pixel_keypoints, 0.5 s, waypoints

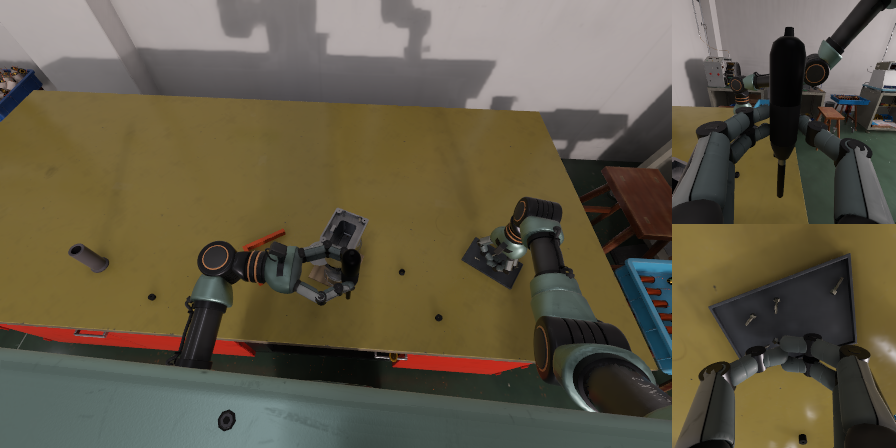R 437 105 851, 0 54 84, 59 68 -43, 0, tips 0 -5 129, 12 4 130, -12 4 130. L 20 91 547, 100 7 -7, -10 84 -53, 26, tips 0 22 145, 12 -21 146, -12 -21 146. Base. Camera 799, 0 -54 -84

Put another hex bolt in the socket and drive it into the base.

R670527492646552495651560496t500502498i500498499m500499499 L446565499509585506511561492t500476489i500518494m500518494 B500500500
